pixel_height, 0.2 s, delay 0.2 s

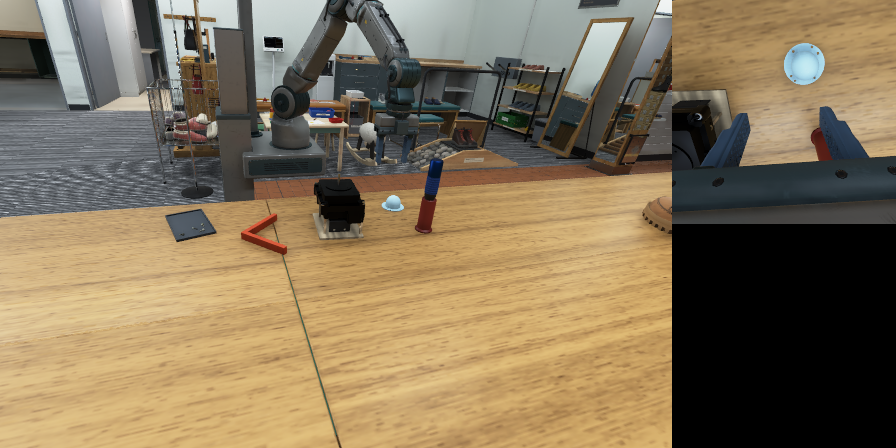R 176 292 963, -1 100 0, 97 1 23, 67. Base. Camera 458, 3 47 88, 100 -6 0

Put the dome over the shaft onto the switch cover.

R395182083500498499500 B500500500
